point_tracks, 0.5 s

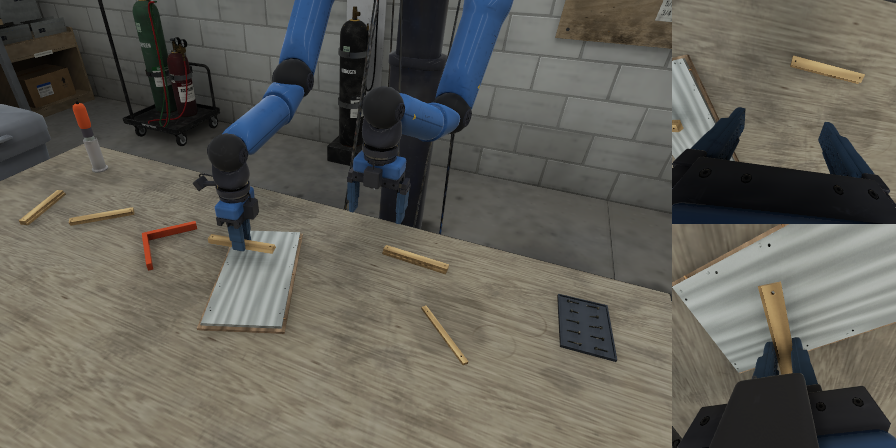R -215 39 985, -1 81 59, -25 57 -78, 21. L 86 -29 913, 0 82 58, 91 24 -34, 94. Base. Camera 665, 1 -82 -58
0: (233.6, 195.8, 0.914)
1: (244.3, 234.9, 1.001)
2: (236.7, 245.7, 0.969)
10: (378.9, 157.9, 0.844)
11: (401.4, 215.6, 0.894)
12: (350.7, 203.2, 0.933)
base: (0.000, 0.000, 0.000)

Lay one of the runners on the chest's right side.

0: (242.7, 201.8, 0.894)
1: (249.9, 244.1, 0.972)
2: (247.9, 249.8, 0.956)
10: (378.9, 157.9, 0.844)
11: (401.4, 215.6, 0.894)
12: (350.7, 203.1, 0.933)
